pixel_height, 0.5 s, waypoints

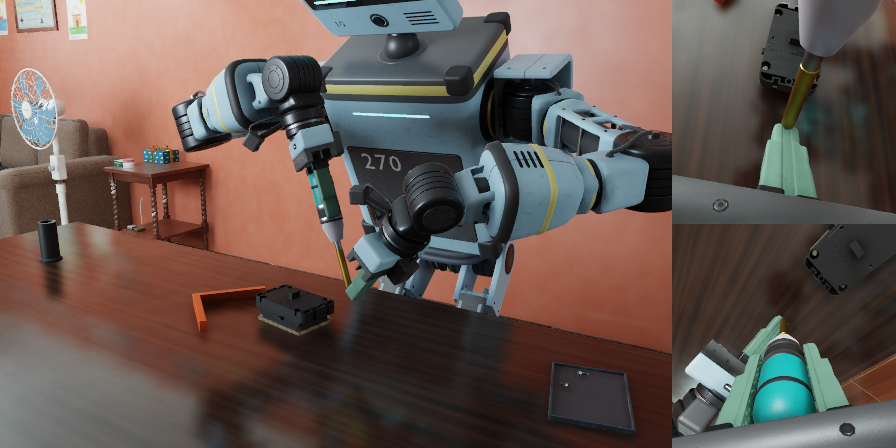R -12 210 912, 26 94 -23, -21 29 93, 35. L 29 326 873, -46 77 44, 69 0 72, 0. Base. Camera 414, 0 25 97, 100 1 0

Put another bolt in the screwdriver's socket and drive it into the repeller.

R328209204500500500465 L355289089500500500500
